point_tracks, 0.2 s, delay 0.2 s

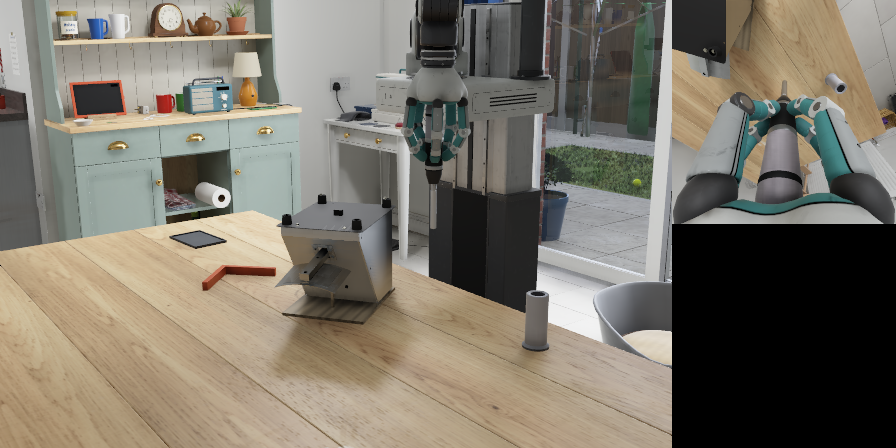R 174 -126 1413, 0 97 25, 53 21 -82, 25, tips 0 -22 146, 19 -6 147, 11 16 146, -12 16 146, -20 -7 147. Base. Camera 571, -2 -97 -24
0: (436.1, 82.7, 1.382)
1: (426.0, 149.8, 1.431)
2: (441.9, 153.4, 1.394)
3: (0.000, -0.022, 0.146)
4: (0.019, -0.006, 0.147)
5: (0.011, 0.016, 0.146)
6: (-0.012, 0.016, 0.146)
7: (-0.020, -0.007, 0.147)
base: (0.000, 0.000, 0.000)

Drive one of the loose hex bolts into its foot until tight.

0: (387.6, 64.6, 1.405)
1: (382.9, 131.7, 1.448)
2: (389.8, 134.0, 1.421)
3: (-0.001, -0.003, 0.135)
4: (-0.009, 0.000, 0.130)
5: (-0.004, -0.006, 0.129)
6: (0.003, -0.007, 0.129)
7: (0.009, 0.000, 0.129)
